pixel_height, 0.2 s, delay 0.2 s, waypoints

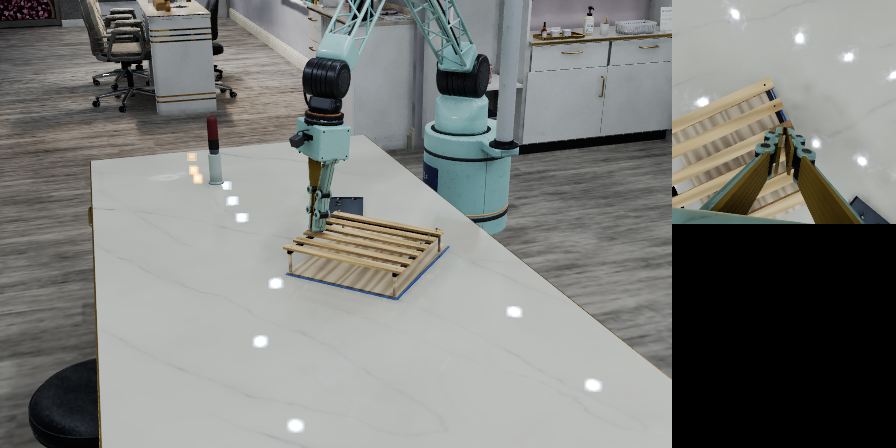R -53 694 1728, -8 100 -5, -49 0 87, 5. Base. Camera 786, 0 38 93, 100 1 0

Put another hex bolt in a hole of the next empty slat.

R316220092500500500511 B500500500
